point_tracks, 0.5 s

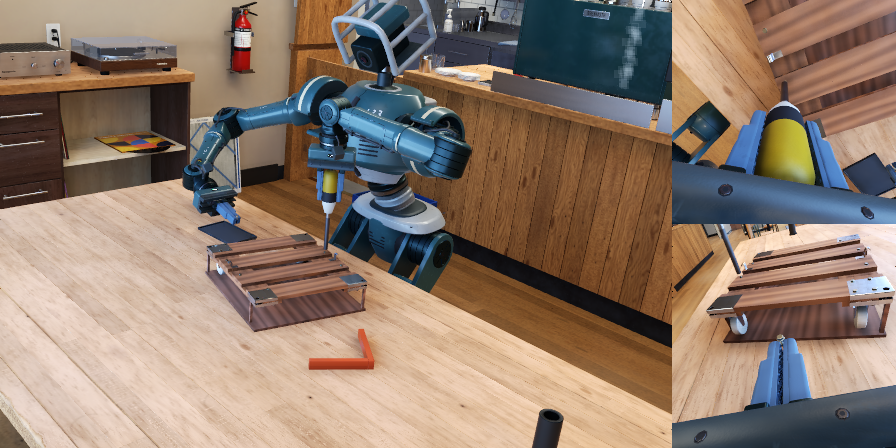R -270 -14 1956, 62 56 -55, -73 18 -65, 2. L -16 -69 1783, -7 93 37, -99 -10 6, 35. Base. Camera 803, 8 -93 -36
0: (209.4, 193.4, 2.022)
1: (236.7, 217.0, 1.964)
2: (230.0, 218.5, 1.949)
10: (332.0, 146.6, 1.739)
11: (317.3, 193.3, 1.785)
12: (339.9, 195.5, 1.782)
base: (0.000, 0.000, 0.000)

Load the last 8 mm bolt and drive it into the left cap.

0: (209.5, 193.4, 2.022)
1: (236.5, 217.1, 1.963)
2: (230.3, 218.4, 1.950)
10: (331.5, 147.2, 1.740)
11: (324.0, 194.6, 1.784)
12: (332.2, 195.4, 1.783)
